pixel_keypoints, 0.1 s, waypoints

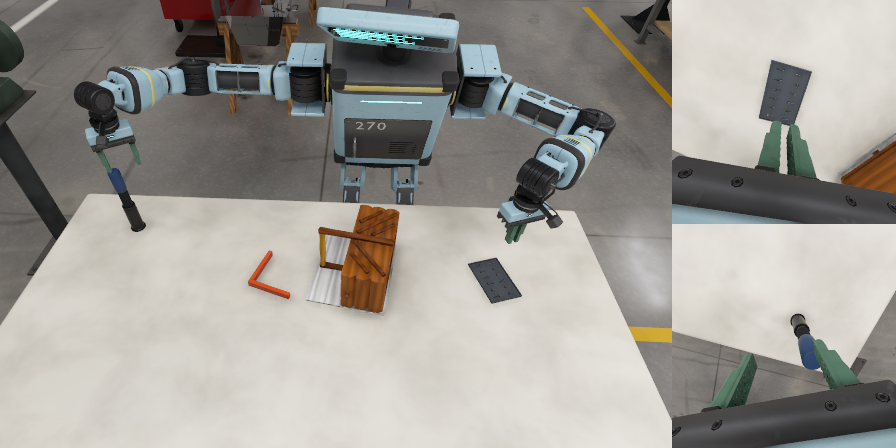R -610 -173 1271, 1 70 71, -89 33 -32, 70. L 470 36 1183, 0 70 71, -96 21 -20, 9. Base. Camera 1823, 0 -70 -71

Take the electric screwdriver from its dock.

R265355502297400503266417500 L688471500667521500680517501 B500500500
